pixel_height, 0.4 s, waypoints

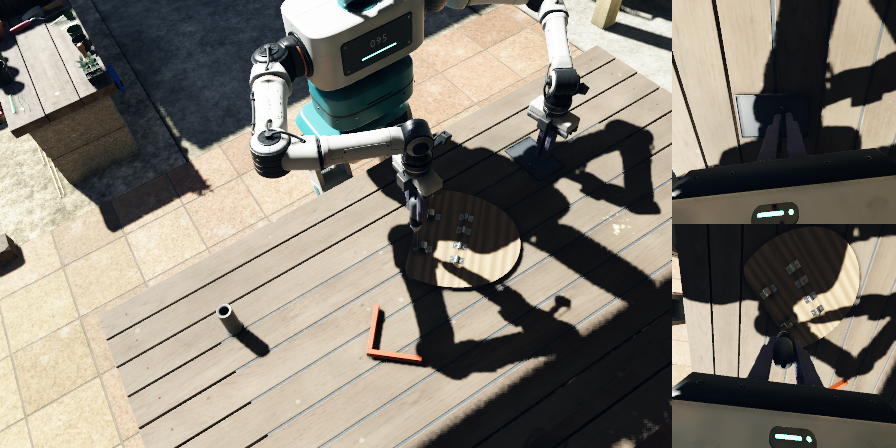R 67 1108 805, 0 100 0, 51 0 -86, 31. L 448 1248 1078, -2 100 -3, 62 0 -78, 9. Base. Camera 1287, -10 81 57, 99 12 0

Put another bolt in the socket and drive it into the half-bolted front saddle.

R416210179500500500491 L541157014500491500501 B500500500
